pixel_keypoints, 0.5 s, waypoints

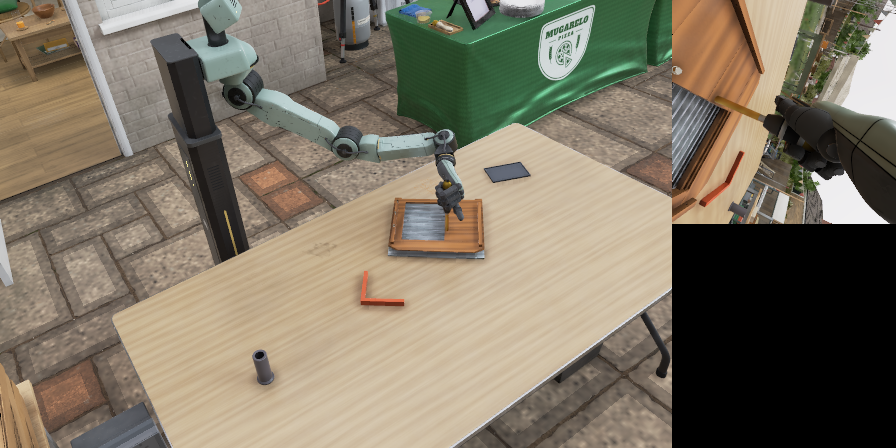R 312 -44 1880, -64 73 -23, 69 42 -59, 0, tips 79 115 95, 28 39 87, 7 38 71, -15 38 65. Base. Camera 1331, -10 -77 -63

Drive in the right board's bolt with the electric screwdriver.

R619440502593476503600482500t500499501i500500496m500502498r500502498 B500500500
